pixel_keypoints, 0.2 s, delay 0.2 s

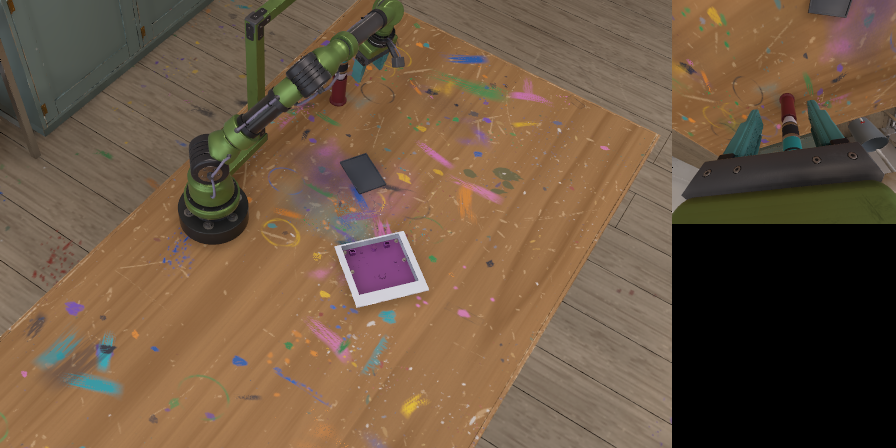R 81 -392 2102, -18 46 87, -74 51 -43, 64. Camera 1657, 6 -58 -81

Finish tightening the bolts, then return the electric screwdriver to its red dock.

done
